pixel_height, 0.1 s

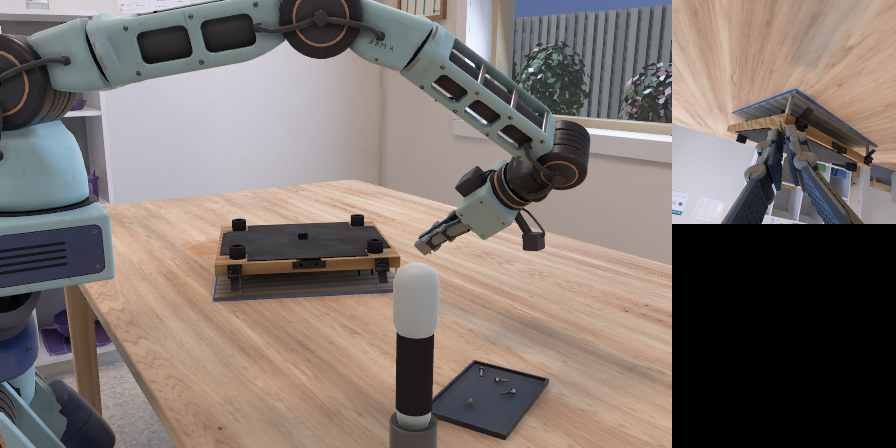R 147 275 1017, -50 57 65, -49 44 -76, 6. Base. Camera 375, 0 24 97, 100 1 0

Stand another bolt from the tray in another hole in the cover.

R415230105503511525499 B500500500
